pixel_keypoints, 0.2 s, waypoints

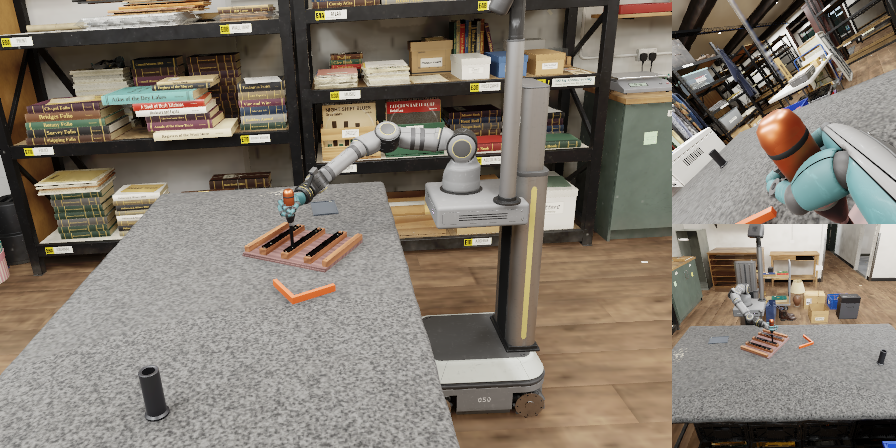R -141 -34 1719, 15 53 -84, -98 15 -9, 0, tips 13 33 102, 17 39 104, 4 34 101. Base. Camera 743, -6 -93 -36

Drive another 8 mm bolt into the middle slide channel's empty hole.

R450455501456483501450484501t505519492i498479487m500498499 B500500500
